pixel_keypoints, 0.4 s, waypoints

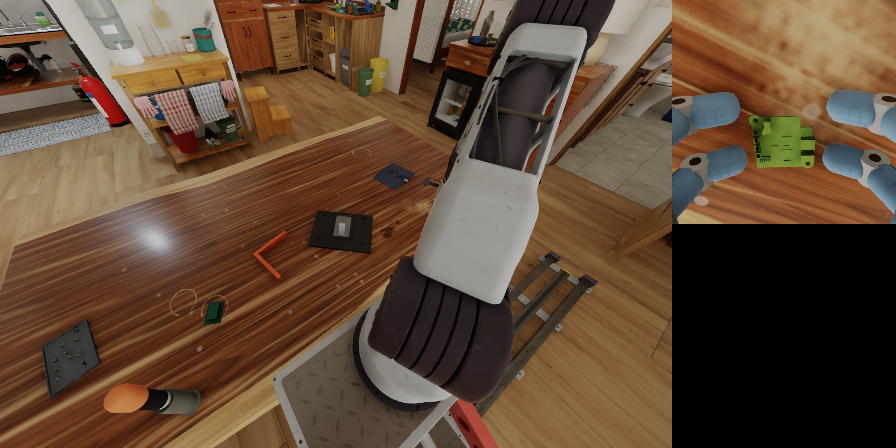R 391 -43 872, 0 64 77, 47 -68 56, 48, tips 18 -32 131, 18 32 130, -18 32 131, -18 -32 130. Base. Head -34 50. Camera 1408, 0 -64 -77

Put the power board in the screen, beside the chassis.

R609449506597491509600477502t500500500i500499500m500499500r500501500
